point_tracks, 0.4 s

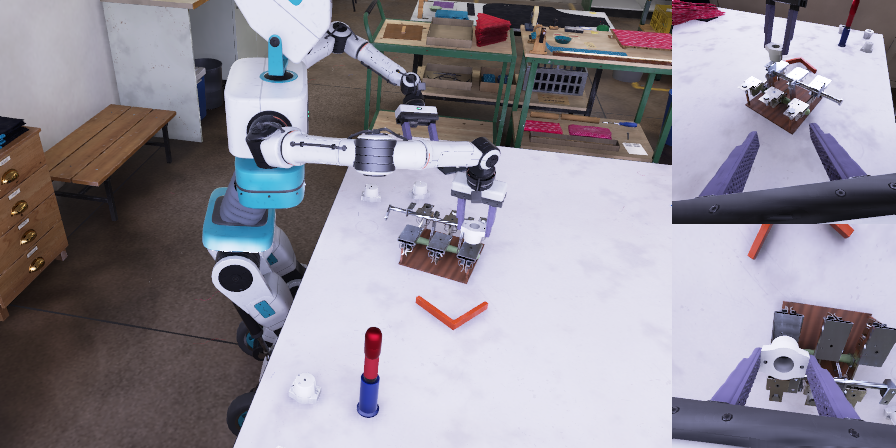R 368 10 1614, 8 68 73, -90 -26 34, 63. L 274 -214 1887, 12 93 -35, -95 0 -33, 74. Base. Camera 1041, 2 -83 -55
0: (477.3, 194.4, 1.527)
1: (488.8, 230.7, 1.600)
2: (458.2, 222.6, 1.629)
10: (416.7, 120.2, 1.928)
11: (409.5, 153.4, 1.872)
12: (436.9, 154.4, 1.902)
base: (0.000, 0.000, 0.000)

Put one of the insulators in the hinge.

0: (476.2, 200.0, 1.536)
1: (485.9, 235.2, 1.611)
2: (459.1, 228.1, 1.636)
10: (418.9, 120.5, 1.926)
11: (408.2, 159.0, 1.914)
12: (438.2, 155.9, 1.911)
